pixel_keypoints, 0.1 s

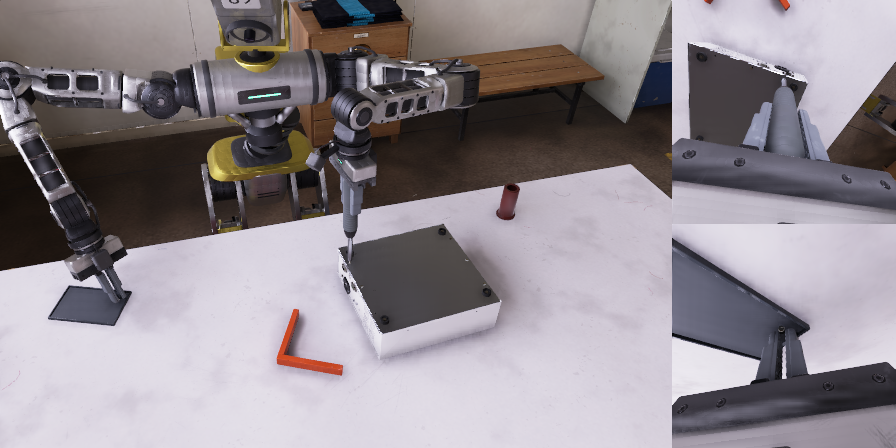R -480 156 1252, 33 87 36, 67 -48 56, 6. L 30 -42 1132, 0 76 65, -41 -59 70, 30. Base. Camera 1710, 0 -76 -65

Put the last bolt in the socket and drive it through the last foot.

R256535501279608503286601500 L515393501512465492517473511
